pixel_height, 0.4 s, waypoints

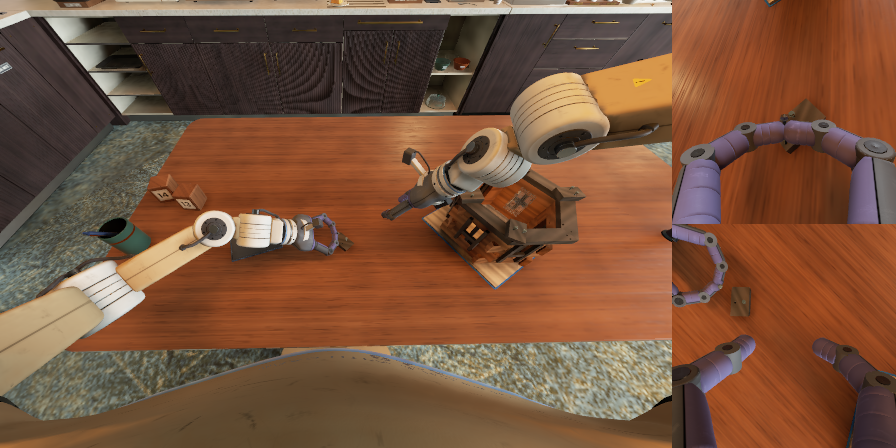R 140 413 338, -35 87 35, 71 0 71, 48, tips 0 -33 146, 0 32 146. L 3 532 334, 74 58 33, 18 30 -94, 0, tips 0 7 130, 0 -6 130. Base. Head 0 55. Camera 594, 0 82 57, 100 0 0

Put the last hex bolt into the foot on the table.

R394205182501501501501t500500500i500501500 L345235048472476476500t500498499i500505498 B500501500 E500500
